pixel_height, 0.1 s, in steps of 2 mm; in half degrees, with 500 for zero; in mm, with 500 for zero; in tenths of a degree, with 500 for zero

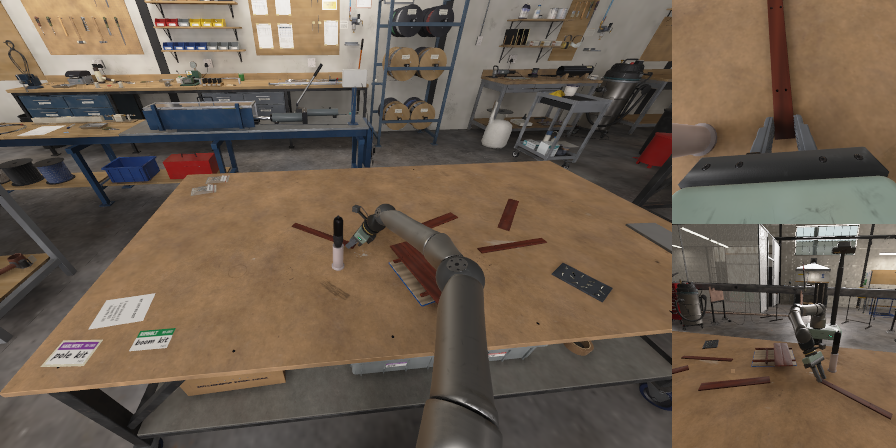R 61 682 789, -50 82 28, 48 0 88, 28. Base. Camera 1458, 0 60 80, 100 0 0

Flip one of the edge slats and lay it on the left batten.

R350242389500500500472 B500500500
